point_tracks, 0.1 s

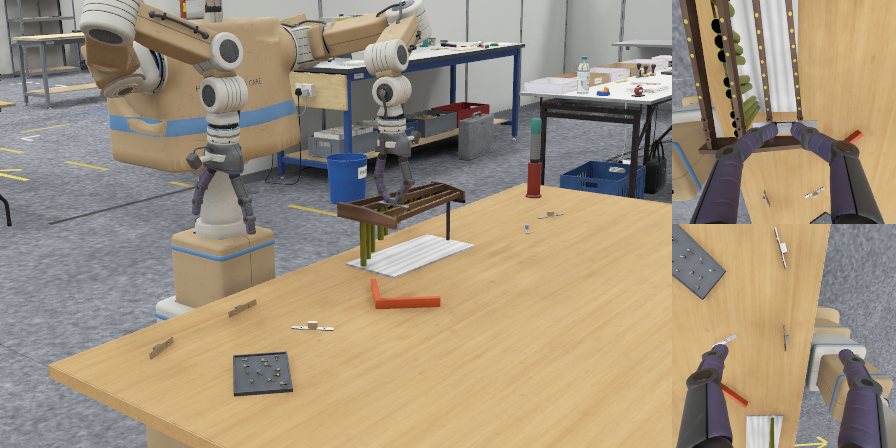R -214 -13 1634, -5 94 33, -77 -24 58, 126, tips 0 -74 146, 0 74 147. L 127 -60 1918, 3 96 28, 72 17 -67, 12, tips 0 15 145, 0 -14 146. Base. Camera 640, -3 -96 -27
0: (222.3, 154.9, 1.595)
1: (249.4, 225.8, 1.592)
2: (195.5, 207.3, 1.677)
3: (0.000, -0.074, 0.146)
4: (0.000, 0.074, 0.147)
10: (391.5, 142.6, 1.885)
11: (397.6, 197.0, 1.907)
12: (386.4, 194.7, 1.929)
13: (0.000, 0.015, 0.145)
14: (0.000, -0.014, 0.146)
base: (0.000, 0.000, 0.000)

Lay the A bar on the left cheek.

0: (222.4, 154.8, 1.595)
1: (249.5, 225.7, 1.592)
2: (195.6, 207.3, 1.677)
3: (0.000, -0.074, 0.147)
10: (391.5, 148.2, 1.888)
11: (395.6, 202.0, 1.914)
12: (388.6, 200.6, 1.927)
13: (0.000, 0.006, 0.142)
14: (0.000, -0.001, 0.141)
